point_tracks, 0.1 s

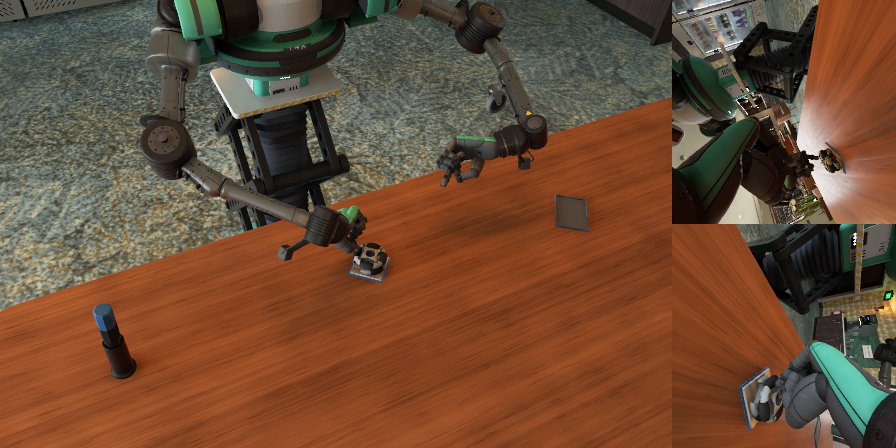R 45 50 1366, 53 55 64, -19 -66 73, 0, tips 21 44 80, 17 48 124, 6 43 74, -10 40 66, -22 38 60. L 243 -94 1390, -63 75 -20, 71 45 -54, 0, tips 21 -44 81, 17 -47 124, 7 -44 74, -10 -40 66, -23 -39 60. Base. Camera 1810, 2 -71 -70
0: (326.0, 215.0, 1.289)
1: (356.6, 248.9, 1.358)
2: (354.7, 242.6, 1.373)
3: (0.021, 0.044, 0.080)
4: (0.017, 0.048, 0.124)
5: (0.006, 0.043, 0.074)
6: (-0.010, 0.040, 0.066)
7: (-0.022, 0.038, 0.060)
10: (475.6, 141.8, 1.414)
11: (447.8, 182.7, 1.384)
12: (440.5, 178.9, 1.395)
13: (0.021, -0.044, 0.081)
14: (0.017, -0.047, 0.124)
15: (0.007, -0.044, 0.074)
16: (-0.010, -0.040, 0.066)
17: (-0.023, -0.039, 0.060)
base: (0.000, 0.000, 0.000)

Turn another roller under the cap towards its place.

0: (327.6, 216.3, 1.289)
1: (358.0, 250.3, 1.358)
2: (356.1, 244.0, 1.373)
4: (0.018, 0.044, 0.123)
6: (-0.010, 0.040, 0.067)
10: (475.9, 142.1, 1.414)
11: (448.0, 183.0, 1.384)
12: (440.8, 179.2, 1.395)
13: (0.020, -0.044, 0.081)
14: (0.017, -0.048, 0.125)
16: (-0.010, -0.040, 0.065)
